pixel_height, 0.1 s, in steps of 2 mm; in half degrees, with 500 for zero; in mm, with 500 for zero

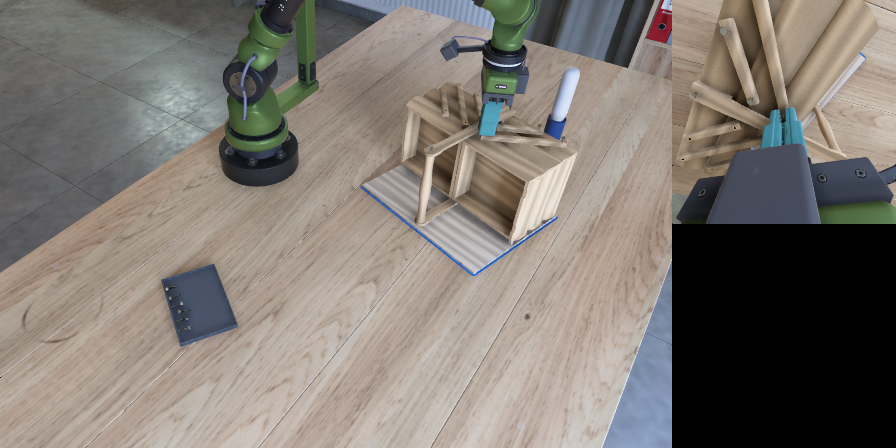R 275 579 859, 0 100 0, -16 0 -99, 6. Camera 1533, 0 69 72, 100 -1 0

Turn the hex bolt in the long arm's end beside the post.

R486125477500555500494
